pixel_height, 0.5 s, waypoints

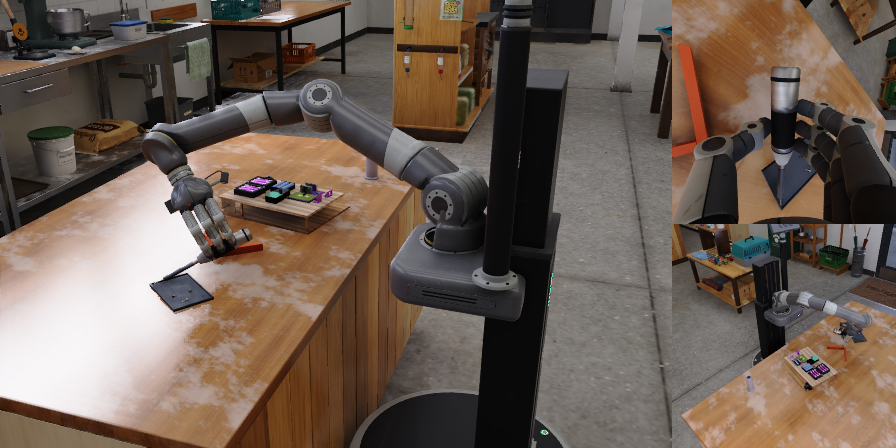R -289 677 1468, 49 78 -40, 10 -51 -86, 28, tips 0 -27 176, 30 23 178, 0 24 177, -30 24 178. Base. Camera 751, -1 39 92, 100 2 0

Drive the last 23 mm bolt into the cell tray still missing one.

R215231099504500490485t500527489i500484495m500488496r500484494 B500500500
